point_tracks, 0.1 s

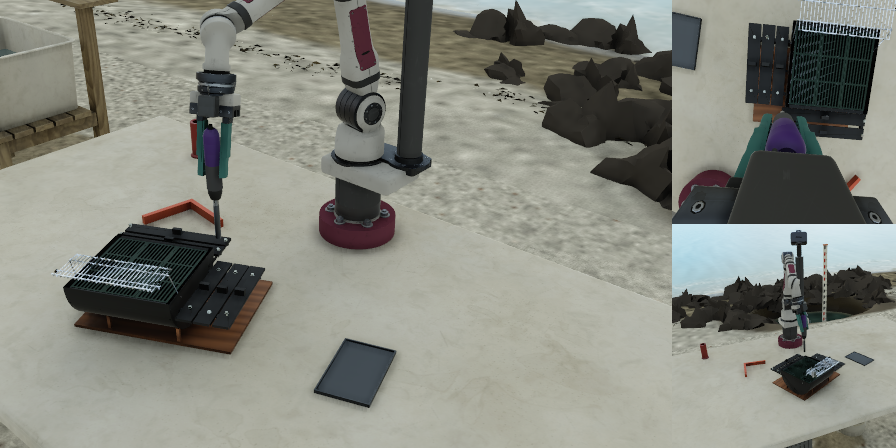R -221 -97 1358, -8 97 24, -97 -13 21, 29. Camera 839, 1 -87 -49
0: (214.3, 101.7, 1.330)
1: (224.7, 170.5, 1.353)
2: (199.0, 167.4, 1.364)

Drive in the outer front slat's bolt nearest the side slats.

0: (215.3, 108.6, 1.336)
1: (218.0, 176.0, 1.363)
2: (207.6, 174.7, 1.367)
